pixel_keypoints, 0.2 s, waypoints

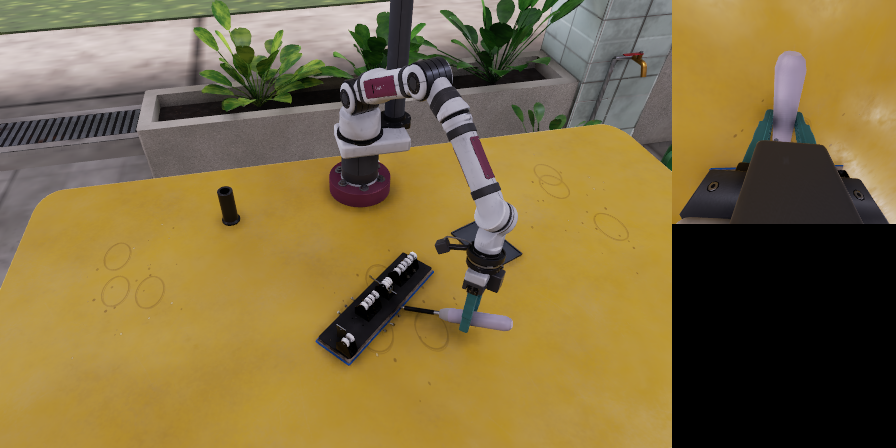R 267 194 980, -6 86 51, -54 40 -74, 29. Camera 860, -2 -73 -68

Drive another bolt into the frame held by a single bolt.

R641570502630638491627646513
